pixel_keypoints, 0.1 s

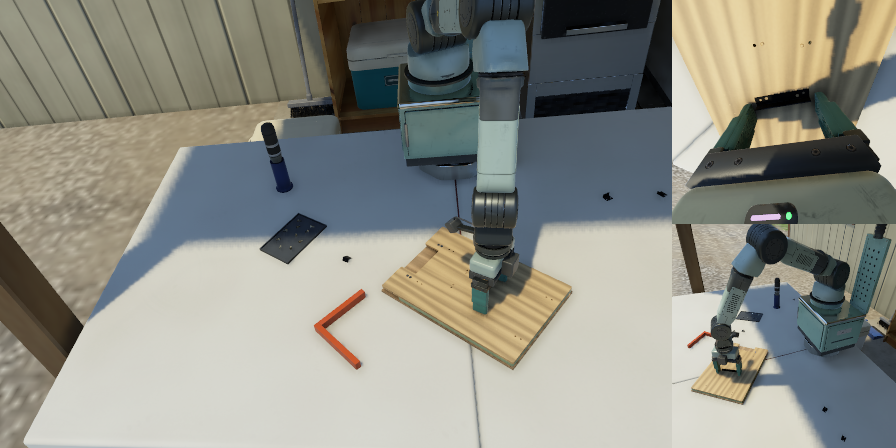R 308 133 1067, 16 72 67, 57 -62 53, 82. Camera 1654, -16 -73 -67

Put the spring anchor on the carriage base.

R653535500642622501662573498
